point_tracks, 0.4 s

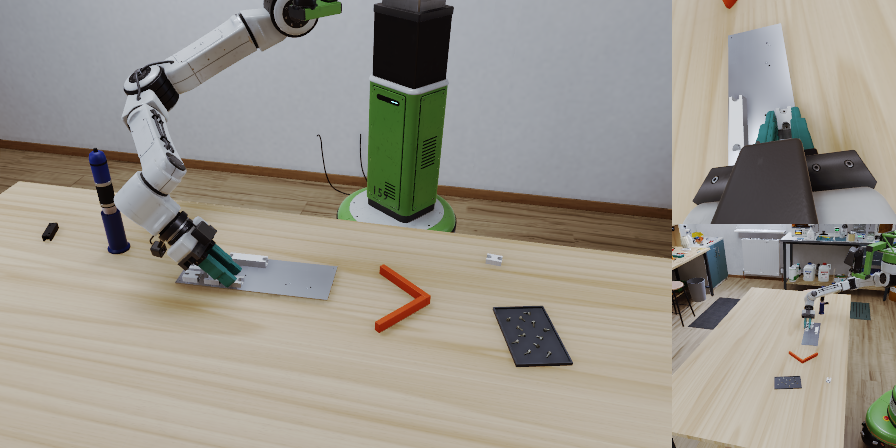R -208 100 1149, 70 66 27, -18 52 -83, 22. Base. Camera 721, 0 -85 -53
0: (182.4, 233.7, 1.117)
1: (232.9, 267.4, 1.166)
2: (226.0, 279.9, 1.131)
base: (0.000, 0.000, 0.000)

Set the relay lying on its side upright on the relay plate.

0: (183.4, 234.2, 1.118)
1: (234.7, 265.8, 1.174)
2: (225.3, 282.9, 1.127)
